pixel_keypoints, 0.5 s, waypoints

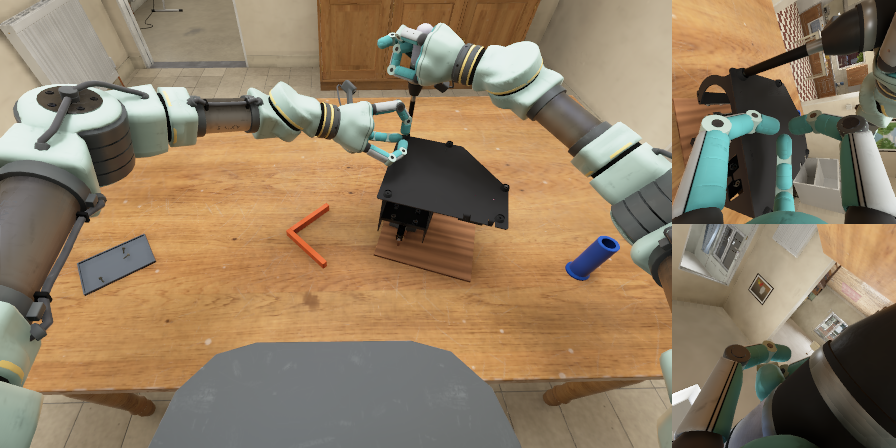R 81 -331 578, -83 -43 36, -55 72 -41, 2, tips 0 0 136, -5 -3 83, 13 -16 80. L 135 -167 615, 92 8 37, 30 -75 -59, 13, tips 0 15 132, 12 -7 132, -12 -7 133. Base. Camera 616, 0 -63 -77

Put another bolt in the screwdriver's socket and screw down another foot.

R602258513544230515537242511t500500500i514521439m466519441 L512353500572357497563384503t500500500i500500500m500500499 B500500500
